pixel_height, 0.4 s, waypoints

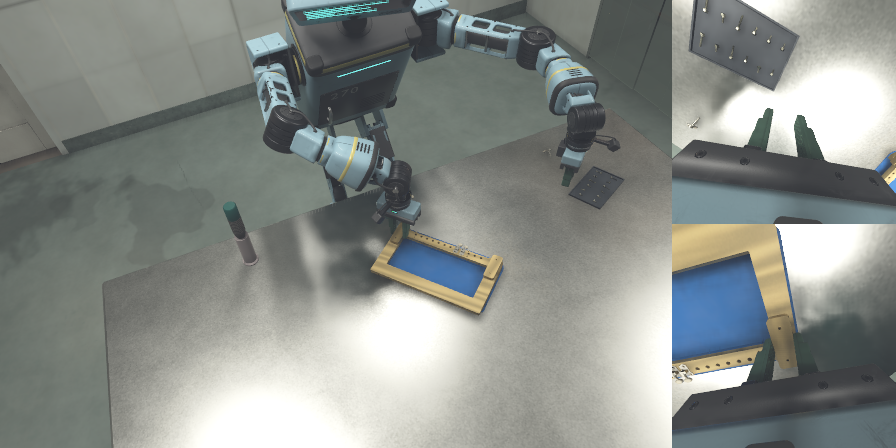R 40 1160 969, -1 100 0, -86 0 50, 27. L 523 1110 1076, -1 100 0, -51 0 -86, 31. Base. Camera 1197, -9 75 66, 99 12 0

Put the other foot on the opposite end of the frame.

R399231033500500500473 L567177087500500500500 B500500500
